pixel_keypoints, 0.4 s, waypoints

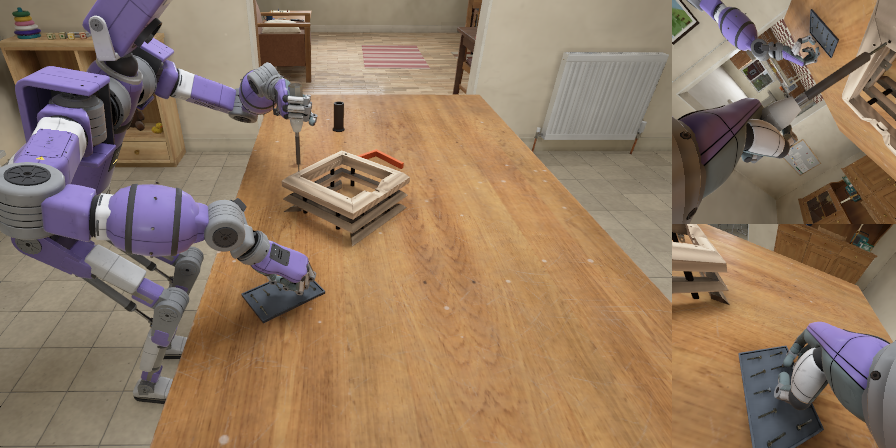R -94 127 906, -4 65 76, 100 8 -1, 4, tips 17 34 106, 18 60 108, 7 44 74, -10 40 66. L -35 -264 1037, 95 22 -21, 30 -56 77, 0, tips 36 -65 102, 20 -37 69, 6 -36 68, -9 -32 64. Base. Camera 638, 1 -83 -56

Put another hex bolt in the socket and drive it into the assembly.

R451537500446589500460590500t500499500i500500500m500500500r500500500 L439323500487333500484338500t498495497i501493488m500491489r499489487
